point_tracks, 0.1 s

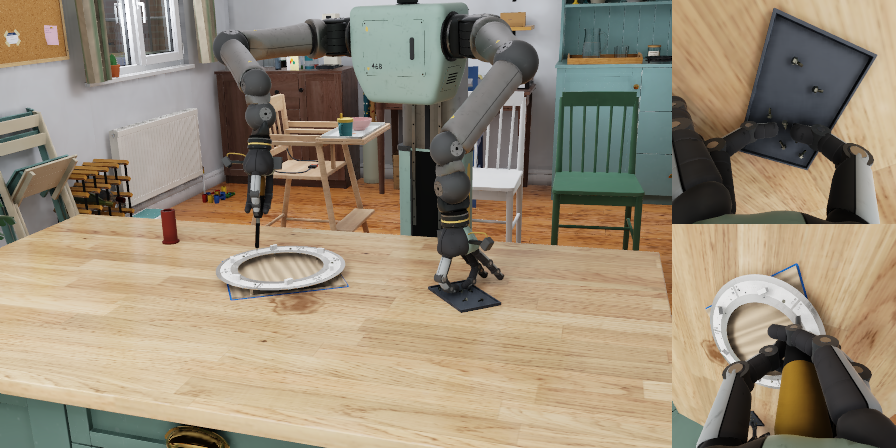R -196 -37 1869, -4 100 -1, 8 1 100, 21, tips 0 -3 143, 23 -8 141, 0 36 147, -23 -9 141. L 273 146 1640, 11 97 21, -81 21 -55, 12, tips 0 16 128, 23 -102 129, 0 -14 131, -23 -100 132. Base. Camera 622, -4 -96 -28
0: (258.1, 160.0, 1.870)
1: (254.8, 207.8, 1.848)
2: (257.8, 208.3, 1.890)
3: (0.000, -0.003, 0.143)
4: (0.023, -0.008, 0.141)
5: (0.000, 0.036, 0.147)
6: (-0.023, -0.009, 0.141)
10: (455.4, 236.5, 1.615)
11: (454.4, 291.5, 1.631)
12: (464.7, 287.7, 1.649)
13: (0.000, 0.016, 0.128)
14: (0.023, -0.102, 0.129)
15: (0.000, -0.014, 0.131)
16: (-0.023, -0.100, 0.132)
base: (0.000, 0.000, 0.000)

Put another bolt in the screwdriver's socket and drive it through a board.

0: (258.0, 161.2, 1.870)
1: (255.3, 209.1, 1.857)
2: (257.2, 209.3, 1.883)
3: (0.000, 0.014, 0.133)
4: (0.023, -0.008, 0.140)
5: (0.000, 0.008, 0.139)
10: (455.2, 237.9, 1.617)
11: (454.1, 292.8, 1.633)
12: (464.4, 289.0, 1.651)
14: (0.023, -0.103, 0.130)
15: (0.000, -0.013, 0.131)
16: (-0.023, -0.104, 0.128)
